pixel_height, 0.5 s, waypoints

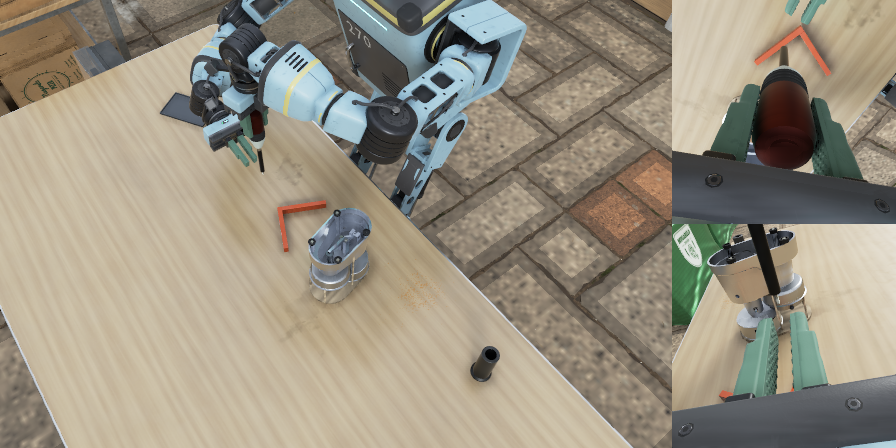R -207 1116 938, 59 19 -79, -80 0 -60, 12. L -171 955 896, 0 100 0, 62 0 78, 37. Base. Camera 1327, 0 83 56, 100 0 0

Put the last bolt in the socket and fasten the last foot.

R243147218506500505548 L297143377500499500490 B500500500
